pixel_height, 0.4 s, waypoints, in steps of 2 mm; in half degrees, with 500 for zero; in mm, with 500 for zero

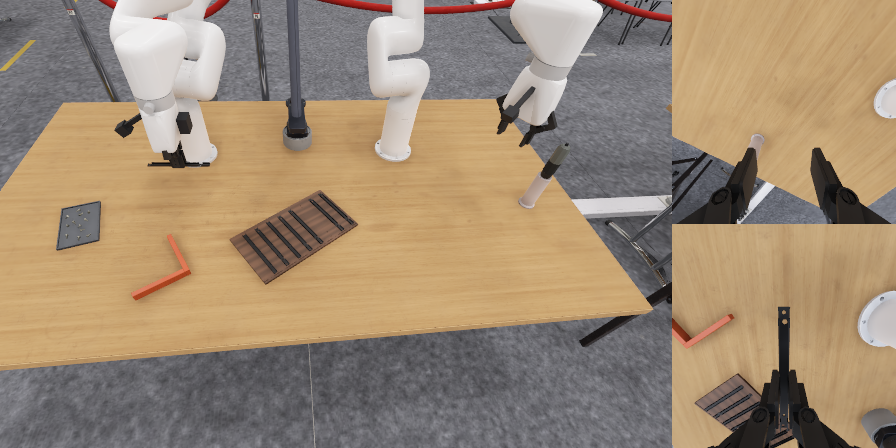R -362 570 673, -1 100 1, -8 -1 100, 9. L 471 481 721, 0 100 0, -65 0 76, 56. Camera 1514, 4 77 64, 100 -6 0

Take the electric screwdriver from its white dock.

R235181440499544499491 L568123524500451500500
